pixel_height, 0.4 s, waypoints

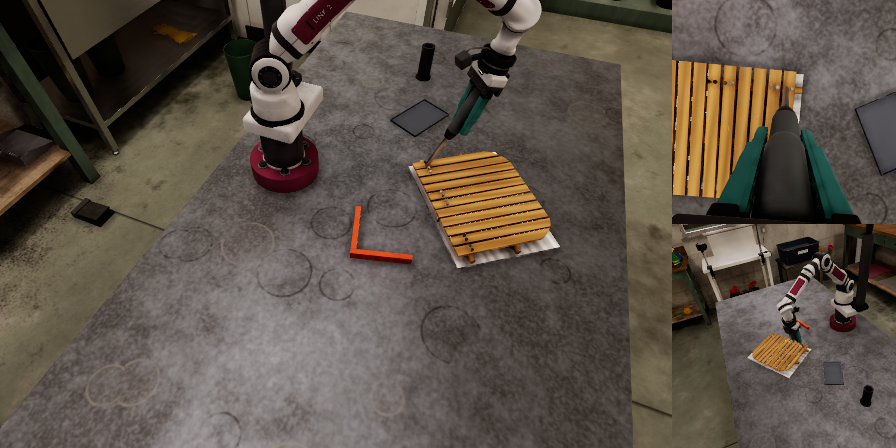R 287 595 746, -22 97 -6, -23 1 97, 35. Camera 745, 0 79 61, 100 0 0

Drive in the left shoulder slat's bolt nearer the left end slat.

R462115172501500497490
